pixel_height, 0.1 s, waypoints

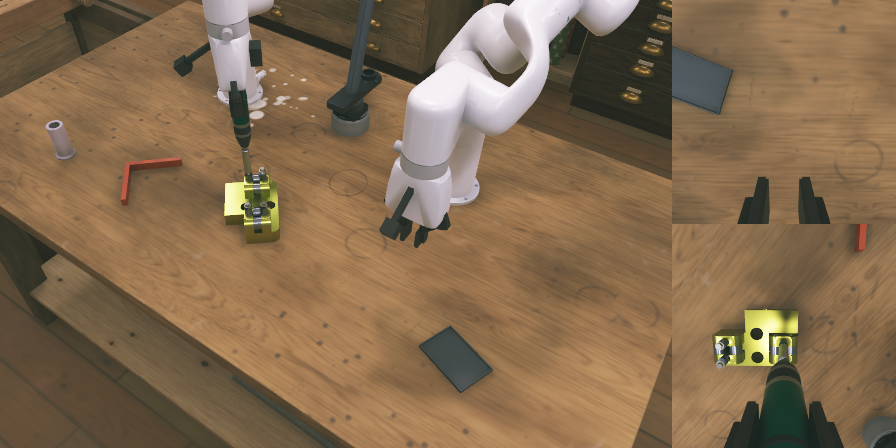R -189 674 985, 0 100 0, -12 0 99, 35. L 141 756 712, 0 100 0, -83 0 56, 21. Camera 947, 0 72 69, 100 -1 0

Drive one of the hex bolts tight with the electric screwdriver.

R237101267500500501466 L412229190500500499500
